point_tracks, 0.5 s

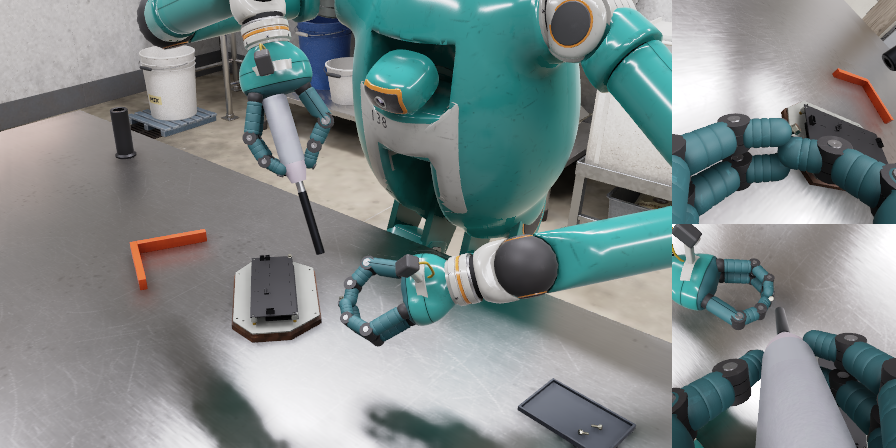R -51 -79 872, 22 97 6, -97 22 5, 18, tips 0 -17 143, 12 19 145, -12 16 145. L 8 105 885, -90 24 37, -1 -85 52, 0, tips 0 5 128, 12 -4 130, -12 -4 130. Base. Camera 608, -1 -88 -47
0: (272.8, 66.7, 0.865)
1: (309.2, 157.2, 0.871)
2: (279.8, 164.0, 0.873)
3: (0.000, -0.017, 0.143)
4: (0.012, 0.019, 0.145)
5: (-0.012, 0.016, 0.145)
10: (430.4, 285.9, 0.841)
11: (341.3, 298.1, 0.890)
12: (341.6, 312.3, 0.880)
13: (0.000, 0.005, 0.128)
14: (0.012, -0.004, 0.130)
15: (-0.012, -0.004, 0.130)
base: (0.000, 0.000, 0.000)

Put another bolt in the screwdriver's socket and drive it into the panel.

0: (273.0, 66.3, 0.865)
1: (303.8, 158.2, 0.872)
2: (285.6, 162.4, 0.873)
3: (0.000, 0.009, 0.129)
4: (0.012, -0.007, 0.134)
5: (-0.012, -0.003, 0.137)
10: (428.7, 285.5, 0.841)
11: (339.9, 297.8, 0.891)
12: (340.1, 312.1, 0.880)
13: (0.000, 0.004, 0.127)
14: (0.012, -0.004, 0.129)
15: (-0.012, -0.003, 0.129)
